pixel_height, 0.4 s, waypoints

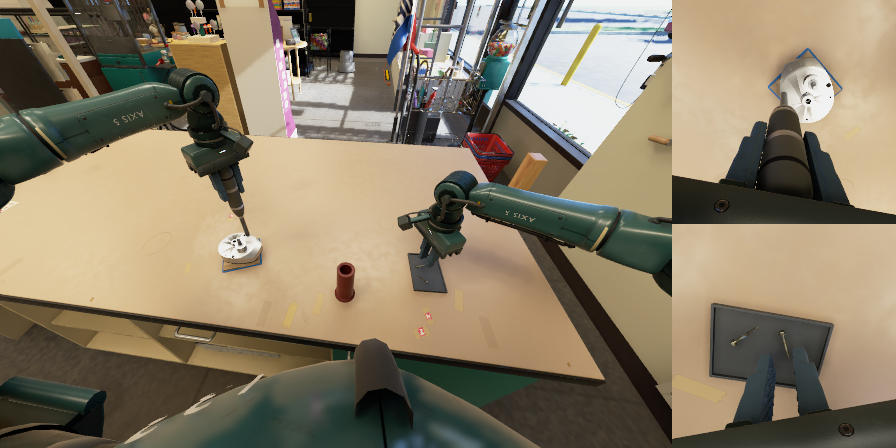R 227 473 371, 0 100 1, -32 -1 95, 18. L -241 323 449, 0 100 1, -65 0 -76, 32. Base. Camera 510, 0 69 72, 100 0 0

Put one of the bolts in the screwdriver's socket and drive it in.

R426258037500500500500 L231193181499500500468 B500500500
